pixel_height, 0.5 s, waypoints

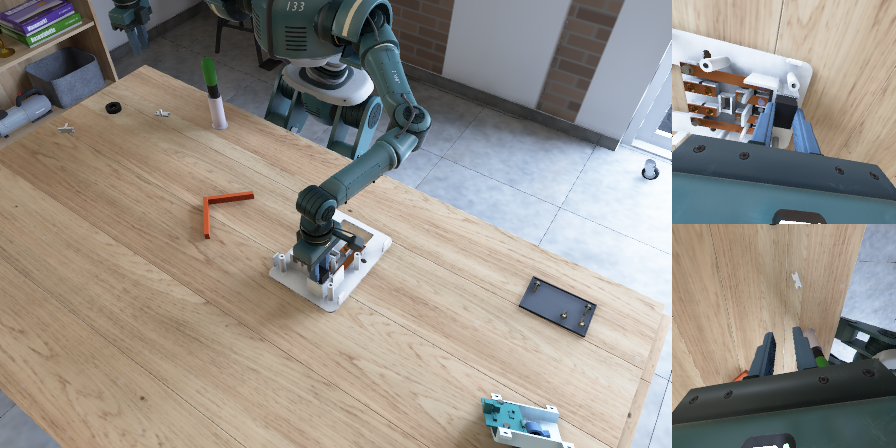R -521 760 1310, 1 100 0, 34 -1 94, 24. L -35 947 706, 1 100 0, -58 0 -81, 24. Base. Camera 1027, 0 75 66, 100 0 0

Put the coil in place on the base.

R140047265 L318271075499500500476 B500500500
